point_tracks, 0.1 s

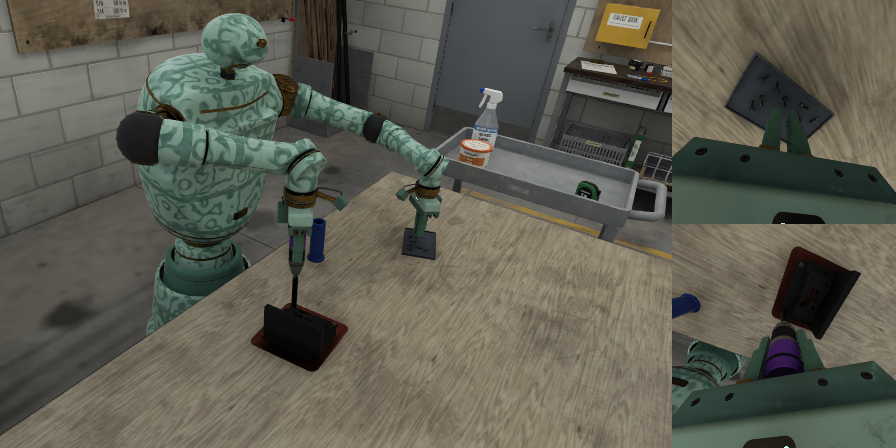R -84 58 1093, -9 86 50, 11 51 -85, 35. L 242 21 1479, -9 86 50, -24 -51 83, 10. Base. Camera 784, 9 -86 -50
0: (299.2, 201.1, 1.032)
1: (295.5, 243.1, 1.116)
2: (296.5, 257.4, 1.069)
10: (425.1, 193.4, 1.418)
11: (416.0, 227.4, 1.491)
12: (419.8, 232.7, 1.466)
base: (0.000, 0.000, 0.000)

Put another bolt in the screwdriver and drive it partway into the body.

0: (298.6, 202.7, 1.033)
1: (295.2, 245.9, 1.113)
2: (296.0, 257.6, 1.074)
10: (425.2, 193.4, 1.418)
11: (416.1, 227.5, 1.490)
12: (419.9, 232.7, 1.466)
